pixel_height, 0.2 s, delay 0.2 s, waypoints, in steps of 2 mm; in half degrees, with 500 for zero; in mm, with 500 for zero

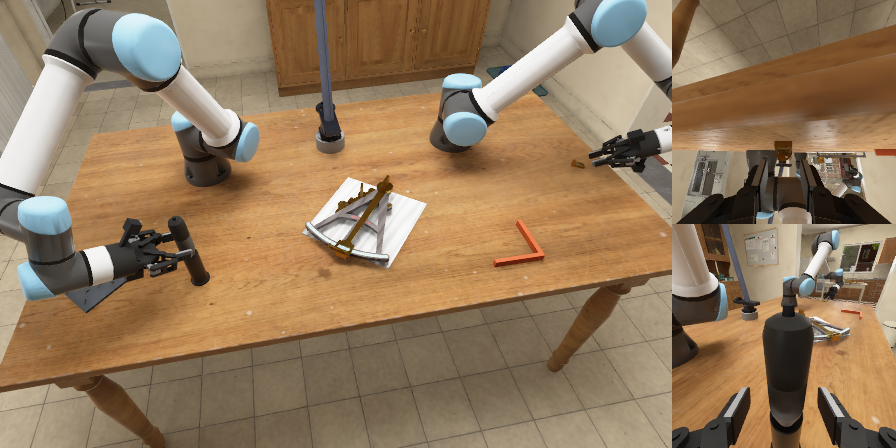R -393 723 637, 71 35 61, 65 0 -76, 68. L 800 825 1056, -87 47 15, -17 0 -99, 35. Camera 1625, -2 72 69, 100 3 0

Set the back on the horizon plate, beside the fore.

R176245451500500501500 L596159396499500500500
